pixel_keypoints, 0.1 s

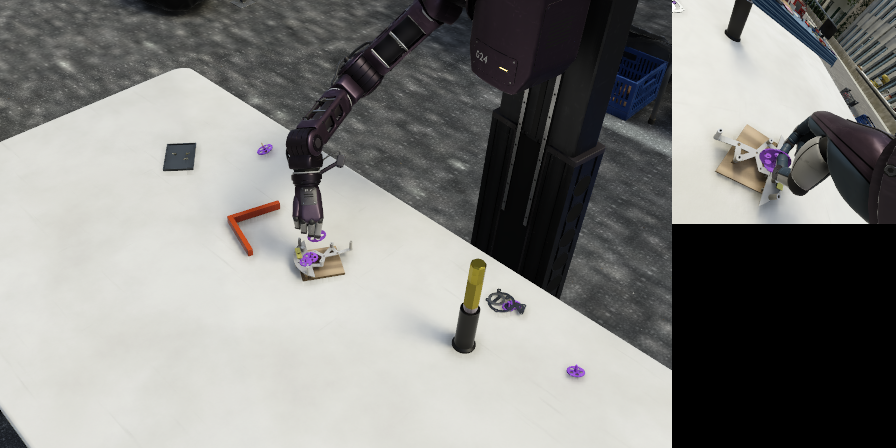R -45 24 1612, 0 73 68, 9 68 -73, 0, tips 15 33 90, 16 43 92, 6 38 54, -8 35 48, -18 35 43. Base. Camera 1164, 1 -75 -66

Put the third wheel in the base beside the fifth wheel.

R478457495480512497480522497t501503499i500496498m500500500r500499501l500500500 B500500500
